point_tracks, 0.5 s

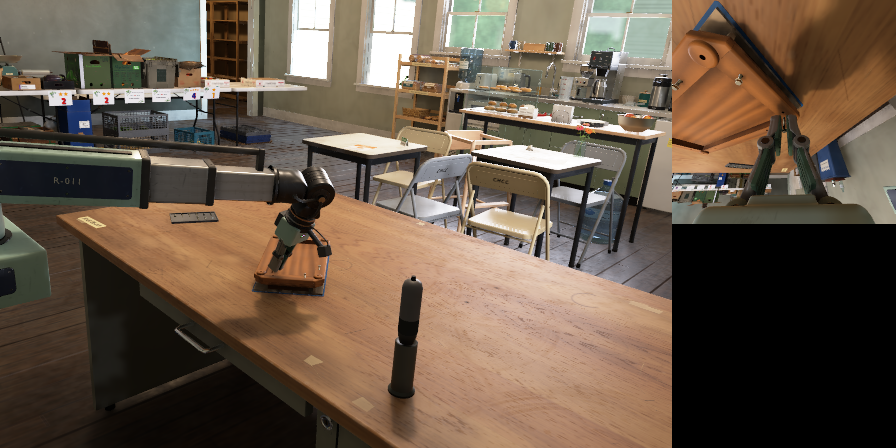R -139 94 1327, -42 76 49, -55 22 -81, 6. Base. Camera 578, 6 -95 -31
0: (295.8, 224.3, 1.267)
1: (279.6, 261.3, 1.337)
2: (272.6, 264.3, 1.316)
base: (0.000, 0.000, 0.000)

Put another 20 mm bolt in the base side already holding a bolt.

0: (296.0, 226.1, 1.269)
1: (279.1, 263.3, 1.337)
2: (273.8, 265.7, 1.320)
